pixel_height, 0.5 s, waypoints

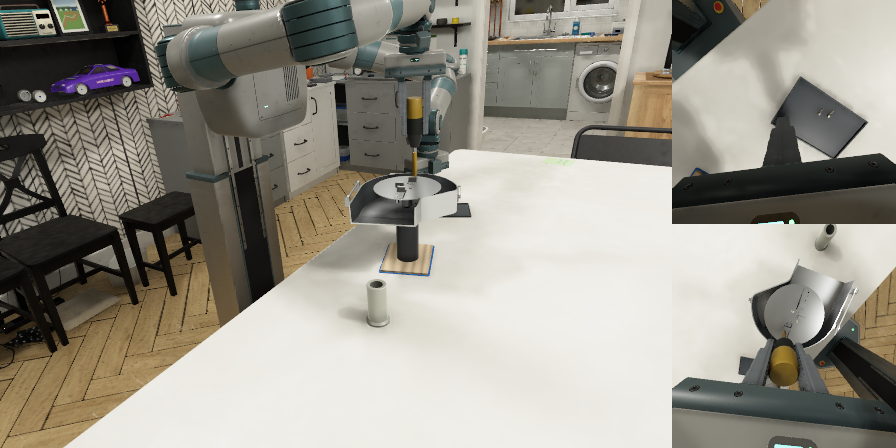R 161 247 1031, 0 100 1, -100 0 10, 36. L 229 541 1244, 0 100 -1, 86 0 51, 0. Base. Camera 563, -3 42 91, 100 8 0

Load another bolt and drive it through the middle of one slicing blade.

R413129313500500500490 L425209020500500500500 B500500500
